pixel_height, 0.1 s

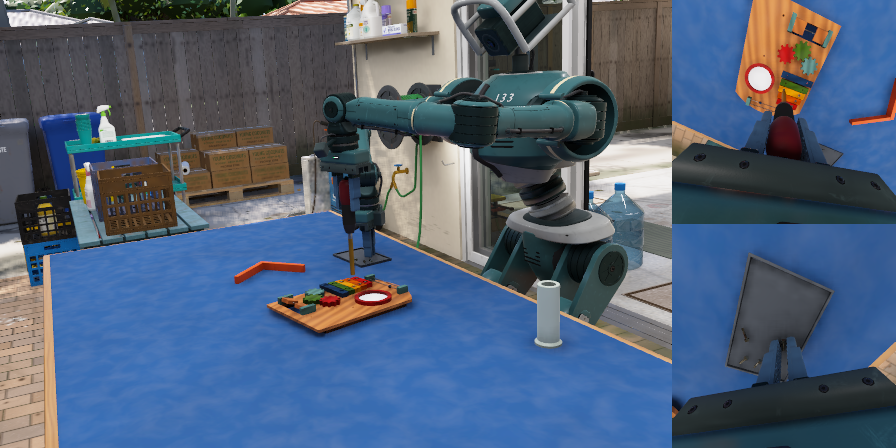R 56 503 1765, 0 100 0, 43 0 90, 10. L 5 303 1449, 0 100 1, -68 0 73, 34. Base. Camera 520, -2 23 97, 100 7 0

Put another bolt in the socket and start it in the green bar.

R371251016500500500500 L347203218500500500466
